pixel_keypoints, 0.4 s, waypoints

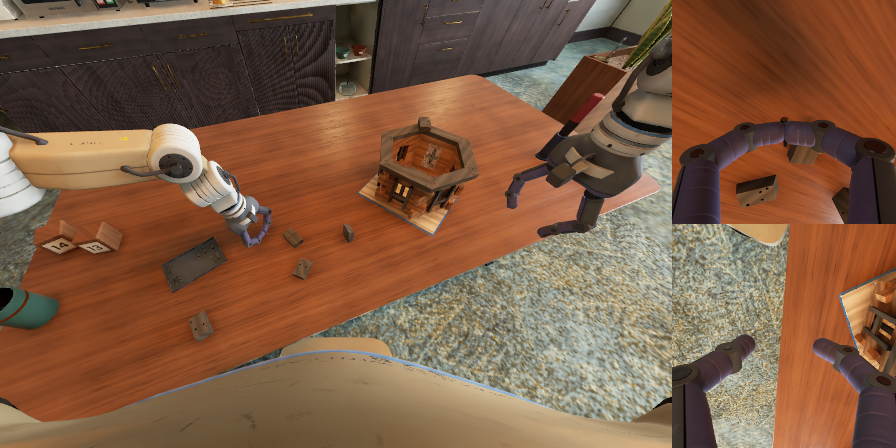R 339 -15 392, 0 57 82, -39 -76 52, 49, tips 0 -33 146, 0 32 146. L -199 25 624, 16 42 89, 40 -85 33, 0, tips 0 7 129, 0 -6 130. Base. Head 0 55. Camera 575, 0 -57 -82

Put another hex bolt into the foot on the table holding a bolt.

R757404498710511496675464502t500500500i500500500 L405485496431505500431516498t500498499i500504498 E500500
